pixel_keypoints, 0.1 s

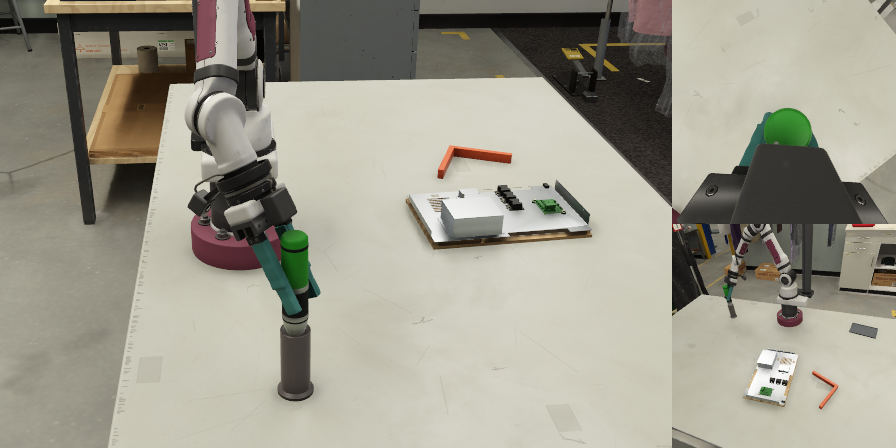R -43 89 1090, 41 89 19, -52 39 -76, 33. Camera 1496, 2 -88 -47

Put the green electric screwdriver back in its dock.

R423476500474593496455618503
